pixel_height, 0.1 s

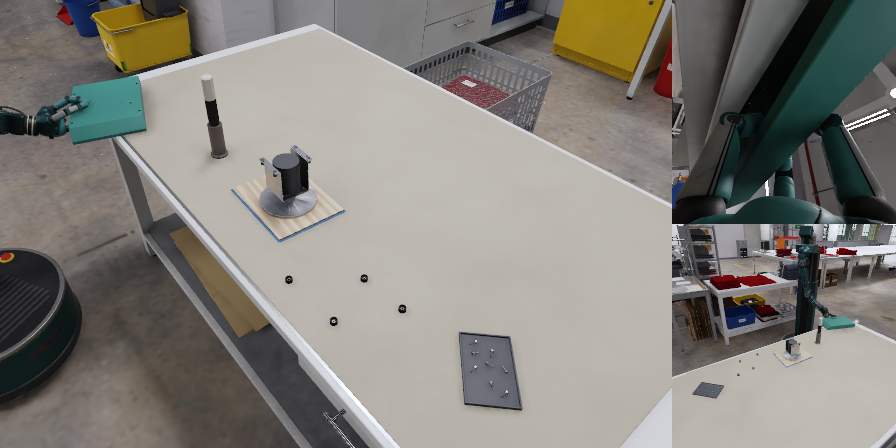R -750 775 1392, 89 -35 29, -33 -94 -12, 0, tips 0 -9 149, 5 3 148, -5 3 148. Base. Camera 813, 0 67 74, 100 -1 0

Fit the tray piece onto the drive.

R084102045499501501531t500525483i471483472m528483473 B500500500
